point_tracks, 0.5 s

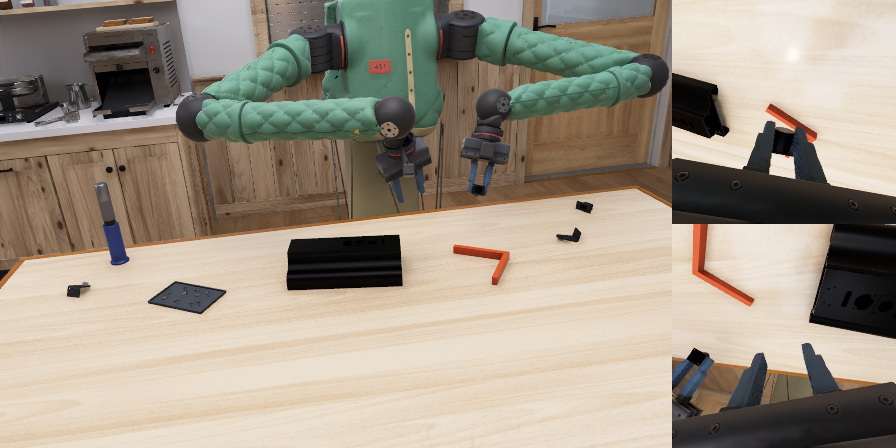R 170 -73 1293, 25 69 68, -91 41 -9, 42. L 351 -86 1402, -19 98 3, 98 19 -10, 22. Base. Camera 635, -8 -92 -39
0: (400.3, 150.3, 1.211)
1: (421.3, 185.6, 1.296)
2: (397.0, 196.6, 1.290)
10: (485.9, 140.8, 1.398)
11: (484.9, 190.1, 1.400)
12: (468.0, 186.9, 1.404)
base: (0.000, 0.000, 0.000)

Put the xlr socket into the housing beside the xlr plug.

0: (424.4, 139.0, 1.194)
1: (448.7, 172.5, 1.276)
2: (421.5, 174.5, 1.299)
10: (461.7, 136.2, 1.377)
11: (456.0, 183.1, 1.351)
12: (447.8, 182.2, 1.360)
